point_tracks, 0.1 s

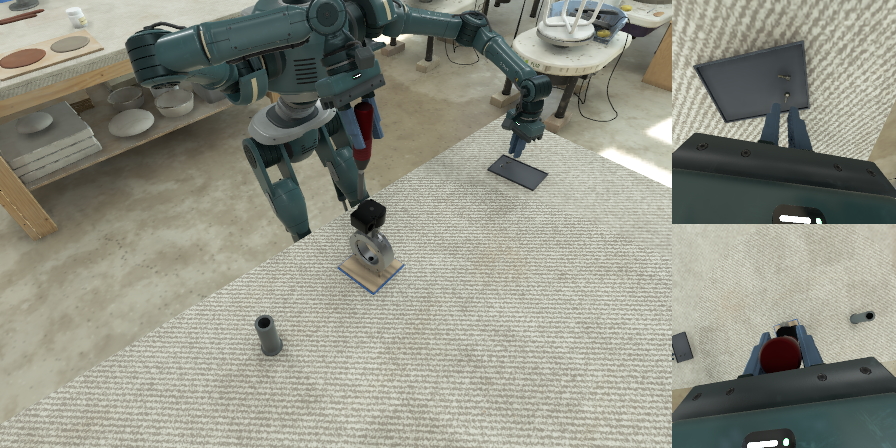R 57 -157 743, 34 86 39, -76 50 -43, 35. L 544 -219 1254, 5 68 73, -37 -67 65, 12. Base. Camera 836, -5 -68 -73
0: (344.8, 69.3, 0.697)
1: (377.8, 130.0, 0.755)
2: (355.7, 142.3, 0.732)
10: (525.3, 116.5, 1.166)
11: (510.7, 147.9, 1.265)
12: (517.6, 153.8, 1.244)
base: (0.000, 0.000, 0.000)

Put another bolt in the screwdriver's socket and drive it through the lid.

0: (359.8, 57.8, 0.712)
1: (386.5, 120.5, 0.764)
2: (379.1, 125.2, 0.755)
